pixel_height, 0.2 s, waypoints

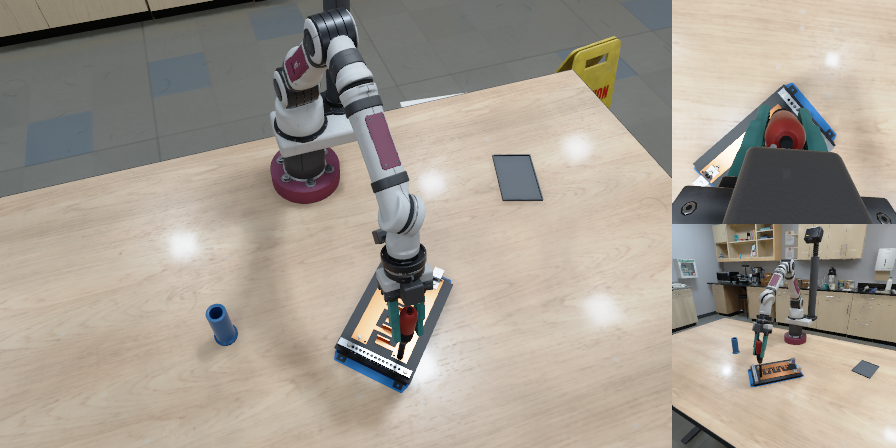R 106 816 363, 10 94 -33, -96 0 -29, 30. Camera 972, -2 81 59, 100 2 0

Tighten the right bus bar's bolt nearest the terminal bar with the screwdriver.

R406331151500500500470
